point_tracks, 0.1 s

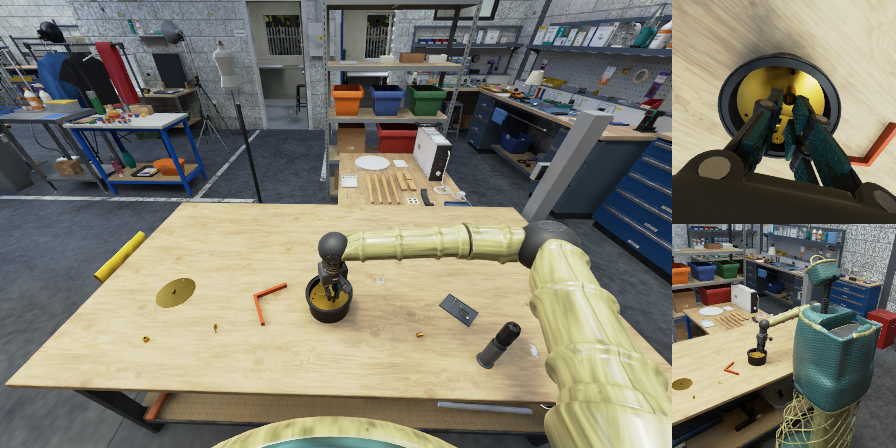R -15 225 804, -4 70 71, -95 19 -24, 14. Base. Camera 796, 0 -79 -61
0: (331.7, 270.0, 0.718)
1: (335.4, 288.7, 0.808)
2: (325.7, 291.3, 0.800)
base: (0.000, 0.000, 0.000)

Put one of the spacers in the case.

0: (331.9, 272.8, 0.719)
1: (334.9, 291.4, 0.808)
2: (326.7, 293.6, 0.801)
